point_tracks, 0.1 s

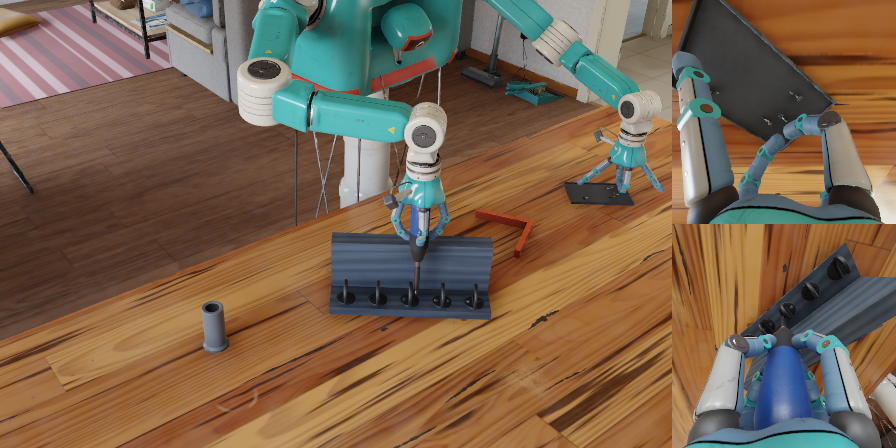R 152 17 1394, 1 84 54, -3 -54 84, 28, tips 0 -20 123, 20 0 122, 0 21 123, -21 0 122. L 684 -85 1834, 0 84 54, 16 -54 83, 4, tips 0 9 111, 95 0 110, 0 -9 111, -92 0 112. Base. Camera 1702, 0 -84 -54
0: (421.8, 175.3, 1.329)
1: (419.7, 239.9, 1.374)
2: (416.5, 225.4, 1.414)
3: (0.000, -0.020, 0.123)
4: (0.020, 0.000, 0.122)
5: (0.000, 0.021, 0.123)
6: (-0.021, 0.000, 0.122)
10: (629.6, 143.1, 1.769)
11: (618.3, 185.2, 1.844)
12: (619.8, 190.3, 1.824)
13: (0.000, 0.009, 0.111)
14: (0.095, 0.000, 0.110)
15: (0.000, -0.009, 0.111)
16: (-0.092, 0.000, 0.112)
base: (0.000, 0.000, 0.000)

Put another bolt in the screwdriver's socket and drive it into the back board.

0: (421.7, 174.6, 1.328)
1: (419.2, 237.0, 1.379)
2: (417.0, 227.0, 1.407)
3: (0.000, 0.012, 0.100)
4: (-0.021, 0.002, 0.087)
5: (0.001, -0.021, 0.088)
6: (0.019, 0.003, 0.089)
10: (629.4, 145.0, 1.771)
11: (618.2, 187.0, 1.847)
12: (619.7, 192.1, 1.826)
14: (0.097, 0.000, 0.108)
16: (-0.096, 0.000, 0.108)
